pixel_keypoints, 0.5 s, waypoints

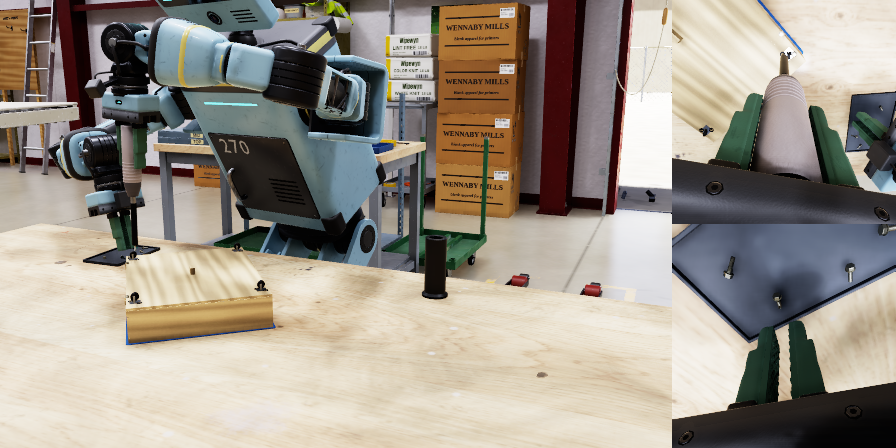R -460 45 1475, 20 98 5, 65 -18 74, 10. L -373 -116 1238, -4 97 25, -78 -18 60, 34. Base. Camera 1168, -1 -97 -22

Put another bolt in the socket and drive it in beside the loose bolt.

R278451501283534499297529502 L295304500294402492301404508 B500500500
